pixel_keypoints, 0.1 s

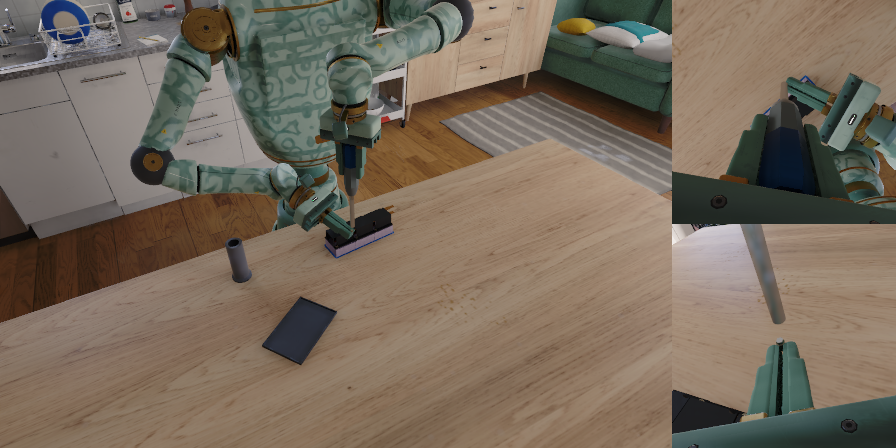R 27 19 1030, 78 59 -21, -57 54 -63, 2. L 32 -112 908, 4 78 63, -90 -25 37, 29. Base. Camera 1517, -5 -78 -63

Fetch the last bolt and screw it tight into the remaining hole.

R474470499515512497512516502 L513337498510416493519419504 B500500500
